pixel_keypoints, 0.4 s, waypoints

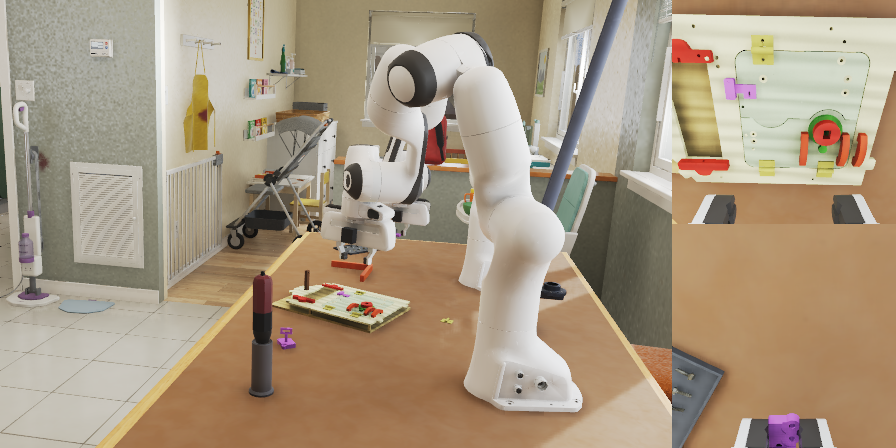R 221 27 2327, -4 97 22, 94 11 -33, 17. L 50 84 1696, -6 98 20, 85 16 -50, 56. Camera 590, 4 -98 -22

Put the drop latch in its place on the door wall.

R552463478547513477552514480 L517461461527537462501529464
